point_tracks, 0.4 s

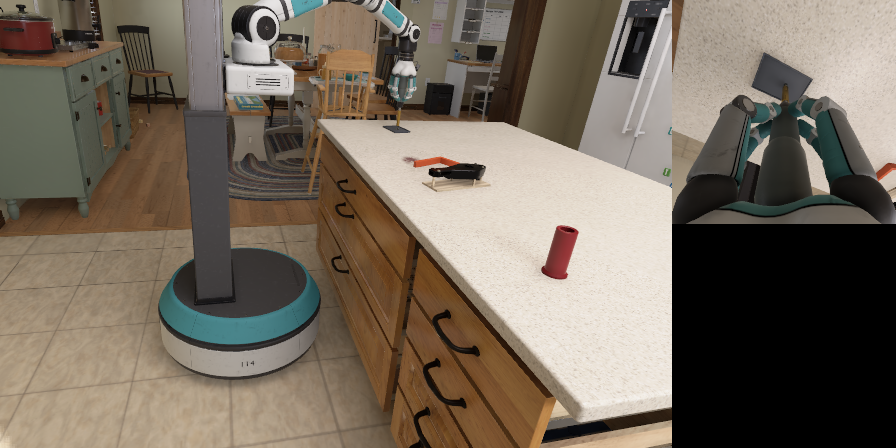R 276 -538 1901, -7 90 43, -9 43 -90, 24, tips 0 -20 146, 20 -6 146, 12 17 145, -11 17 146, -18 -5 145. Base. Camera 1184, 6 -91 -41
0: (403.8, 66.8, 1.849)
1: (399.7, 95.5, 1.921)
2: (400.1, 97.3, 1.881)
3: (0.000, -0.020, 0.146)
4: (0.020, -0.006, 0.146)
5: (0.012, 0.017, 0.145)
6: (-0.011, 0.017, 0.146)
7: (-0.018, -0.005, 0.145)
base: (0.000, 0.000, 0.000)

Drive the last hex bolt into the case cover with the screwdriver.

0: (403.9, 69.3, 1.854)
1: (400.0, 98.1, 1.920)
2: (400.2, 99.4, 1.893)
3: (-0.003, 0.007, 0.129)
4: (-0.022, 0.009, 0.104)
5: (-0.011, -0.021, 0.105)
6: (0.013, -0.012, 0.118)
7: (0.020, 0.008, 0.112)
